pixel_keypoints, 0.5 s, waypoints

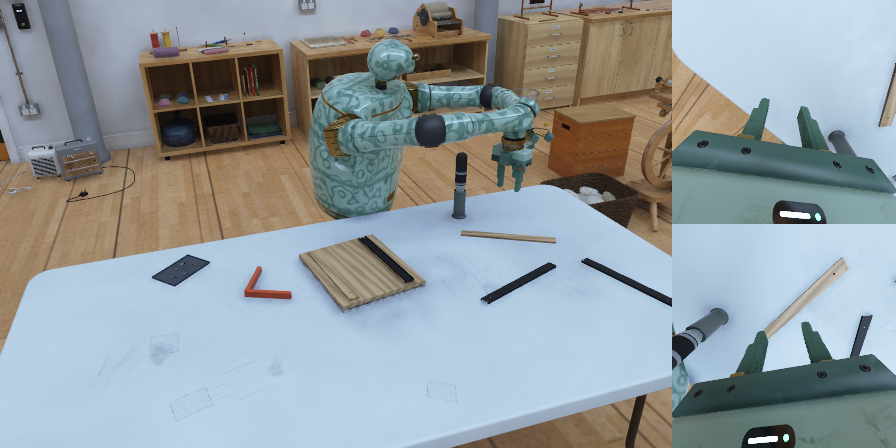R 531 -120 1761, 4 89 45, 68 30 -66, 48. L 621 -178 1951, 6 88 46, -65 39 -65, 41. Base. Camera 893, -5 -89 -46

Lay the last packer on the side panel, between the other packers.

R674411500668459505674473496 L684371501676425500684416500 B500500500
